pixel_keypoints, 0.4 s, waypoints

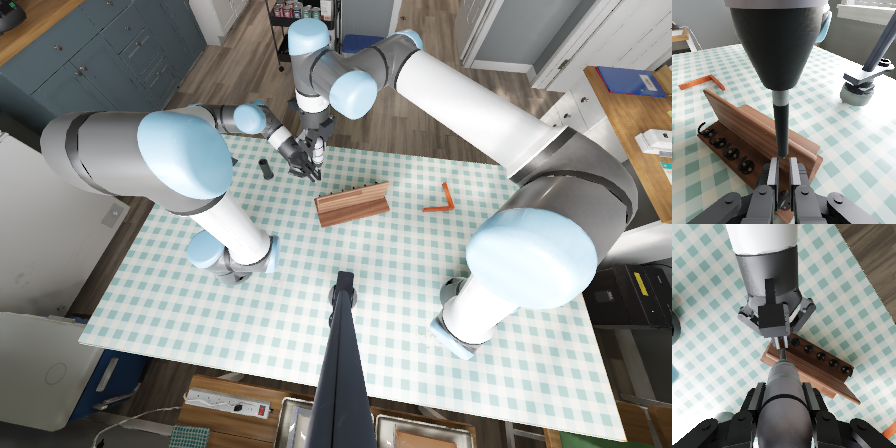R -55 -228 666, -2 41 91, 71 -64 30, 35. L -81 -177 818, 65 70 29, -62 71 -33, 10. Camera 842, 0 -42 -91

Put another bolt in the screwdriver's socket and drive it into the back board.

R496362625491410609500398603 L430370507448415516453411528
